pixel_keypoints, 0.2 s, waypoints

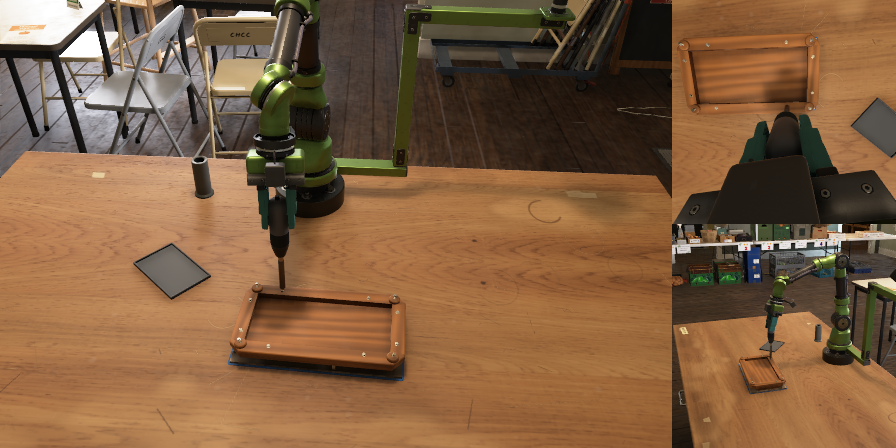R -101 -7 1007, 0 91 41, -100 2 -5, 34. Camera 830, 1 -79 -61

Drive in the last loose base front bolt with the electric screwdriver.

R439397502454494501429495502
